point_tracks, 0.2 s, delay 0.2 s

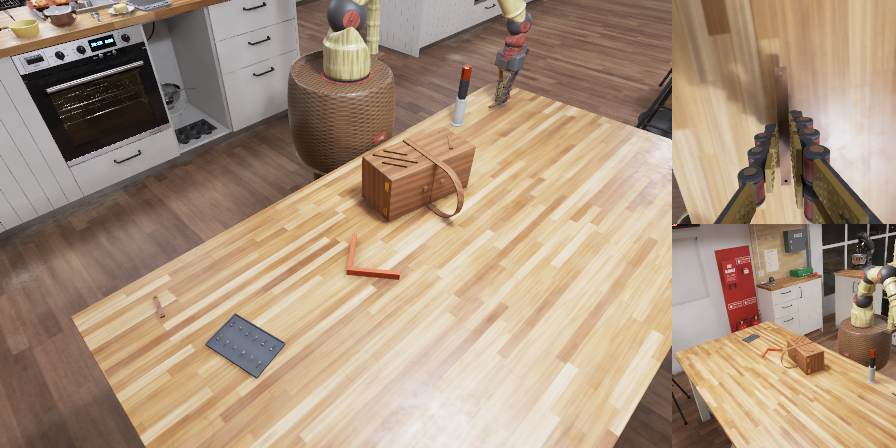R 643 -492 1699, 2 74 67, 62 52 -59, 10. Base. Camera 1587, -2 -74 -67
0: (507.1, 66.7, 1.618)
1: (496.4, 95.6, 1.708)
2: (502.9, 98.3, 1.690)
base: (0.000, 0.000, 0.000)

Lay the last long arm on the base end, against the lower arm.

0: (507.0, 54.3, 1.544)
1: (496.7, 85.7, 1.630)
2: (501.4, 87.3, 1.619)
base: (0.000, 0.000, 0.001)
